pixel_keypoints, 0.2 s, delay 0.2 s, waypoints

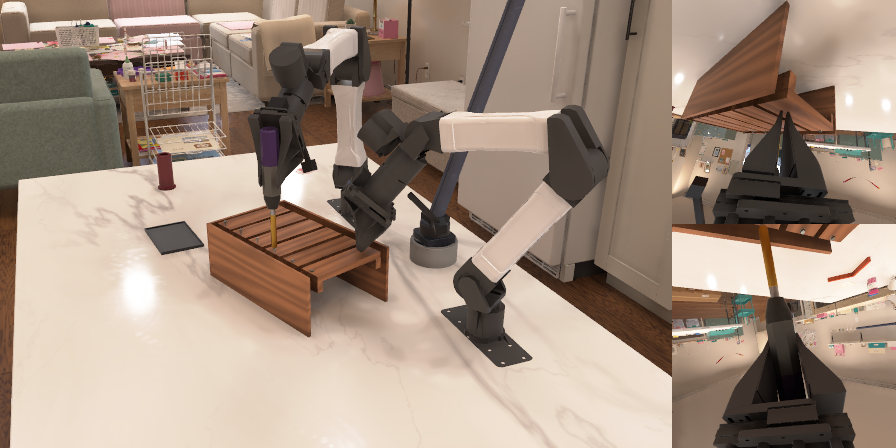R -114 -75 1273, -28 79 -55, 94 12 -30, 30. L 49 39 1323, -62 70 36, -10 39 -91, 5. Camera 1443, 0 -92 -40

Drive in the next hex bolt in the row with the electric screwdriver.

R456362501424434500445438502 L569460499525535500526526500
